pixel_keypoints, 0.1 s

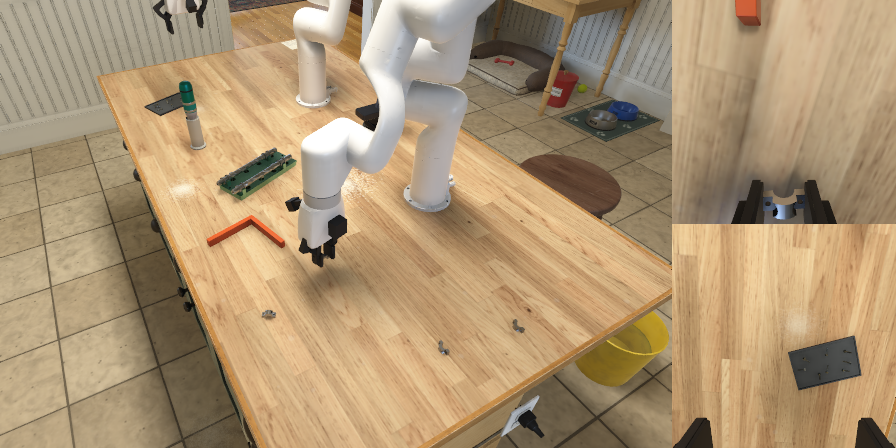R -480 -631 1489, 0 75 66, -82 38 -43, 89. L -28 62 1027, 0 76 65, 71 -46 54, 27. Camera 771, 0 -76 -66

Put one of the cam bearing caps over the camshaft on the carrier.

R341146500 L475464515480523508475531521
